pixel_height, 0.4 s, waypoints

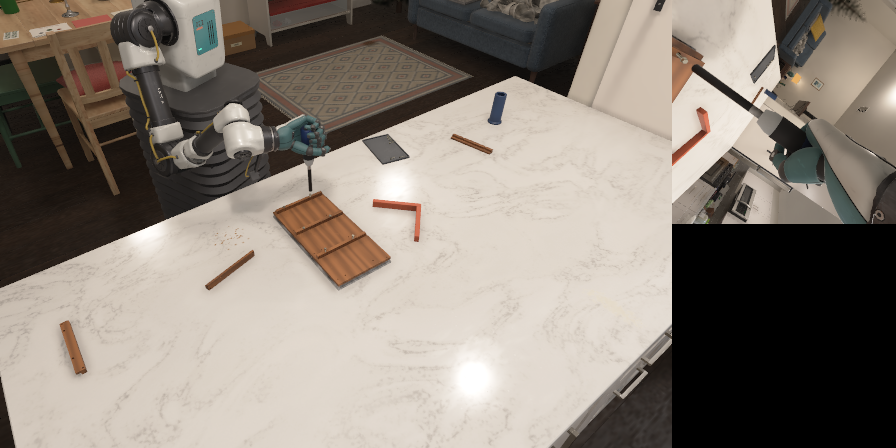R -17 628 985, 95 9 -29, 29 7 95, 0, tips 35 62 104, 20 35 71, 5 35 70, -9 30 65, -24 38 54. Base. Camera 832, -1 67 74, 100 1 0

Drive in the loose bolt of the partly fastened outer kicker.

R330146202500500501500t499503499i502509486m499509488r498511490l502500499 B500500500
